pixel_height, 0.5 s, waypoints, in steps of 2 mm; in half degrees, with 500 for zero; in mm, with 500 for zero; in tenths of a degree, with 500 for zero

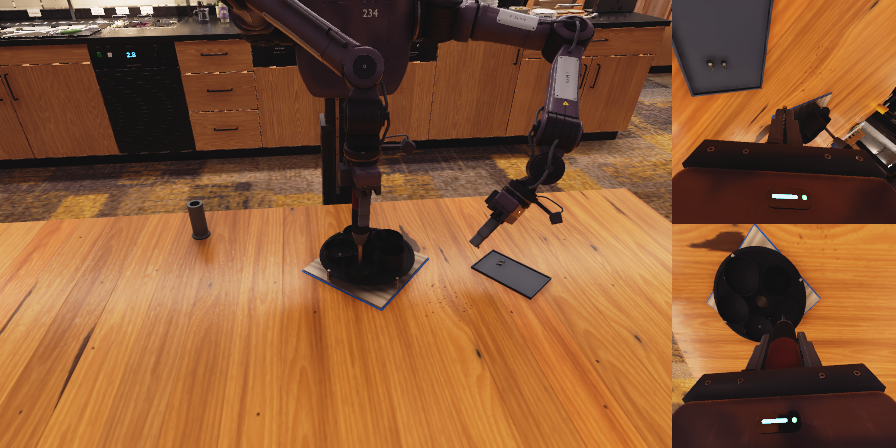R 45 479 756, 0 100 0, 20 0 -98, 37. L 309 580 799, -61 77 -18, -49 -55 -68, 2. Base. Camera 1420, -1 55 83, 100 1 0

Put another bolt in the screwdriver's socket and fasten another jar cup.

R360215469500500500490 L461232424438557506498 B500500500
